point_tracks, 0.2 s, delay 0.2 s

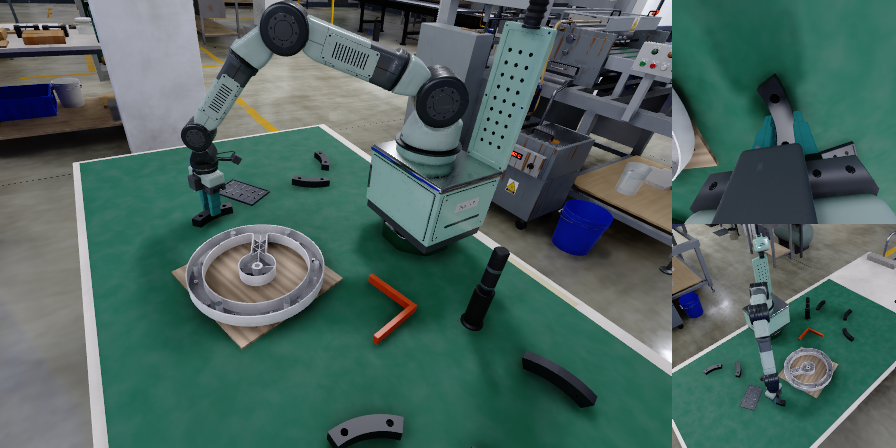R -352 -45 1031, -7 81 59, -75 -43 50, 27. Camera 616, 6 -81 -58
0: (204.6, 169.1, 0.961)
1: (215.6, 210.5, 1.019)
2: (205.9, 203.7, 1.043)

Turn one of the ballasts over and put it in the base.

0: (207.5, 167.4, 0.949)
1: (213.1, 205.9, 1.020)
2: (208.7, 202.5, 1.029)
